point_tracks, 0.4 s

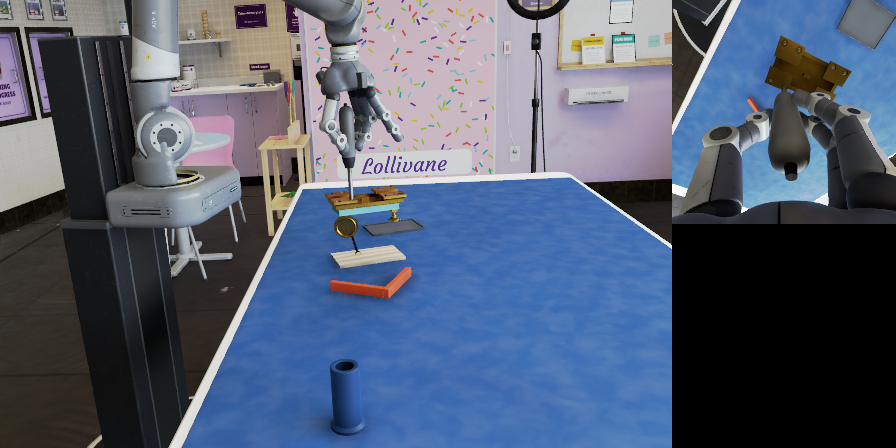R 33 -177 1353, 8 95 32, 83 -24 51, 17, tips 0 -20 176, 30 18 177, 0 21 177, -30 108 170. Base. Camera 504, -6 -96 -28
0: (345.9, 85.7, 1.315)
1: (342.9, 143.1, 1.343)
2: (356.9, 140.2, 1.362)
3: (0.000, -0.020, 0.176)
4: (0.030, 0.018, 0.177)
5: (0.000, 0.021, 0.177)
6: (-0.030, 0.108, 0.170)
base: (0.000, 0.000, 0.000)

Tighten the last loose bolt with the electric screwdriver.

0: (345.6, 87.7, 1.317)
1: (345.3, 144.4, 1.348)
2: (353.8, 142.6, 1.360)
3: (0.000, 0.001, 0.167)
4: (0.030, 0.001, 0.170)
5: (0.000, 0.001, 0.170)
